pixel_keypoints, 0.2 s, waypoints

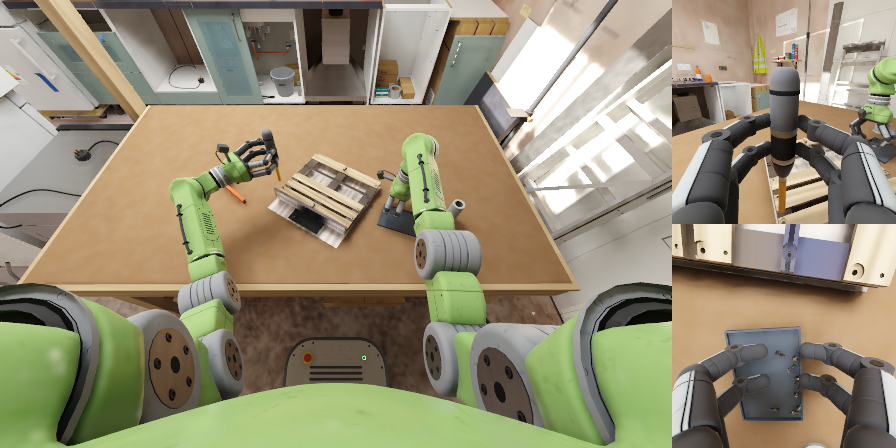R 203 -59 825, -8 54 83, 40 -75 53, 30, tips 18 -23 131, 18 23 131, -18 23 131, -18 -23 131. L -202 -222 713, 76 -55 34, 64 66 -39, 23, tips 18 19 145, 18 -20 146, -18 -19 146, -18 19 145. Base. Head 0 58. Camera 1455, 0 -53 -85

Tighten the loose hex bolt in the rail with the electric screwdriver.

R566439501551480504561467501t500499500i500500500m500500500r500500500 L399418500437395504431387496t500471485i500543473m500543473r500457474 B500500500
